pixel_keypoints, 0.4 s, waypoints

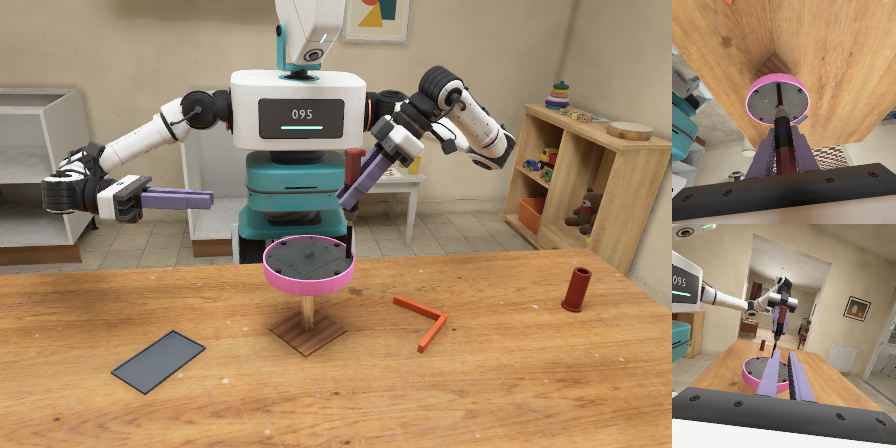R -239 -44 857, 100 4 3, 1 35 -94, 15. L 18 -49 880, -64 73 24, 17 43 -89, 27. Base. Camera 655, 4 -90 -44

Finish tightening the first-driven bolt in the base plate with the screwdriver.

R304459500372459500367467500 L551391502510470507506458498 B500500500
